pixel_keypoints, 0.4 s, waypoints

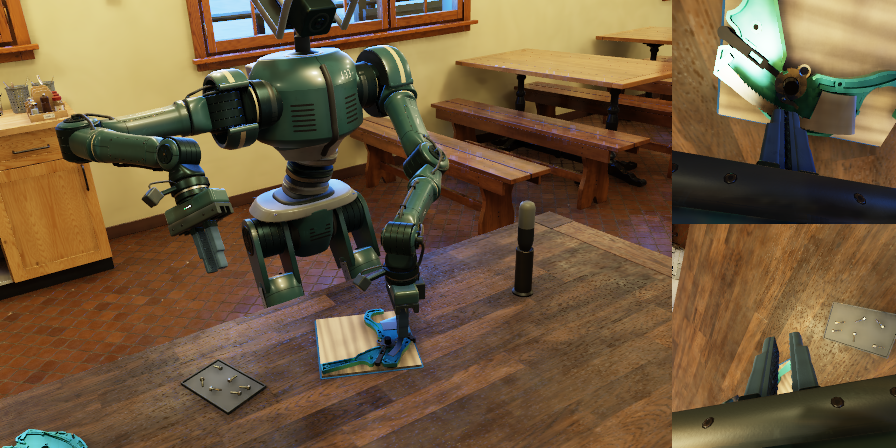R -209 69 1047, 34 93 -14, -84 37 40, 13. L 137 218 1236, 6 91 40, -9 -39 91, 3. Base. Camera 740, -7 -92 -39

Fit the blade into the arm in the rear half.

L566585502564658500565664505 B500500500
